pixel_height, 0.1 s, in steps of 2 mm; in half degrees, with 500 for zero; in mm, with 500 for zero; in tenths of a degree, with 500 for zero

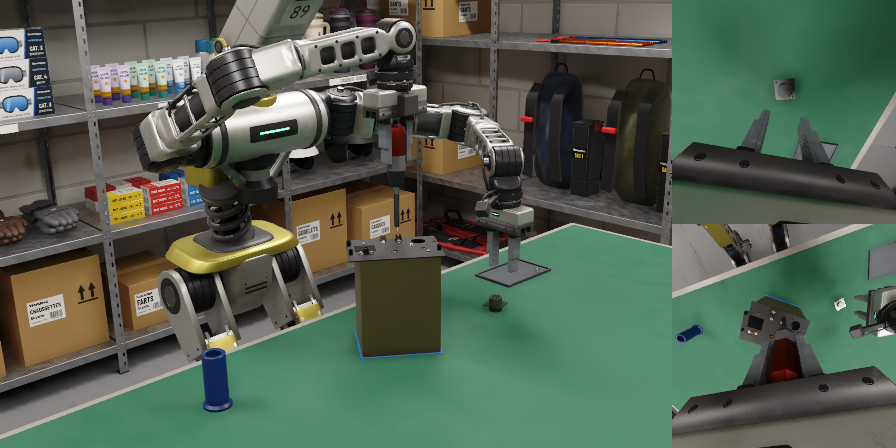R 96 314 1413, 0 100 0, 81 0 59, 33. L 316 565 1518, 0 100 0, -59 1 81, 40. Base. Camera 1420, -1 30 95, 100 4 0

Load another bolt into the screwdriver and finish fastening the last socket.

R395158550500500500490 L502262427 B500500500
